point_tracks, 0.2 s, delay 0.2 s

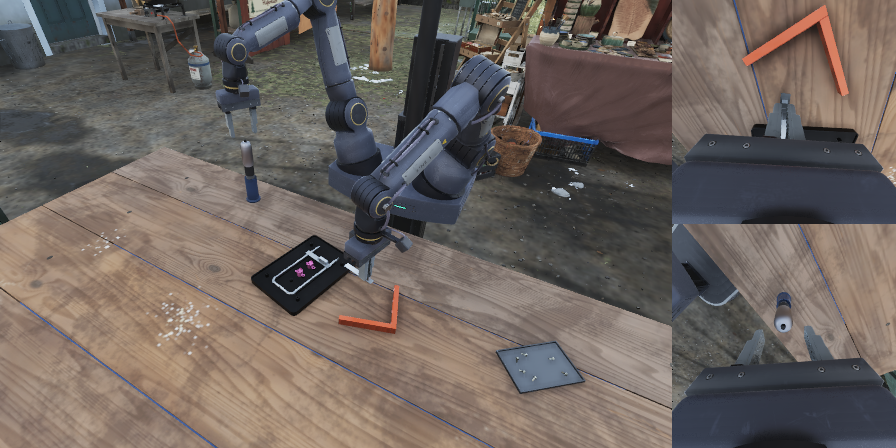R -276 -278 1081, -2 78 63, -86 31 -41, 58. L 71 118 876, -1 77 63, -69 45 -56, 7. Base. Camera 1474, 2 -78 -63
0: (236.2, 88.7, 1.006)
1: (254.6, 126.9, 1.097)
2: (229.5, 132.1, 1.065)
10: (367.9, 234.3, 0.800)
11: (360.7, 274.7, 0.868)
12: (367.9, 268.9, 0.883)
base: (0.000, 0.000, 0.000)

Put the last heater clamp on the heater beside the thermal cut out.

0: (236.2, 88.7, 1.006)
1: (254.7, 126.9, 1.097)
2: (229.5, 132.1, 1.065)
10: (323.9, 229.4, 0.803)
11: (321.3, 269.5, 0.873)
12: (327.0, 265.1, 0.884)
